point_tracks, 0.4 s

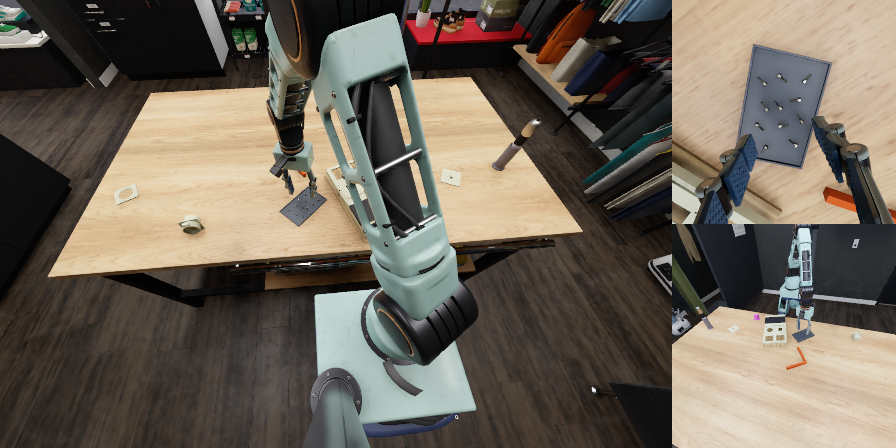R -115 -114 752, 0 50 86, -98 -18 11, 63. Base. Camera 1427, 0 -50 -87
0: (295.1, 162.9, 0.648)
1: (312.7, 191.1, 0.748)
2: (288.9, 187.2, 0.757)
base: (0.000, 0.000, 0.000)

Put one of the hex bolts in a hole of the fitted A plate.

0: (296.8, 160.8, 0.666)
1: (309.8, 184.9, 0.773)
2: (294.4, 188.7, 0.765)
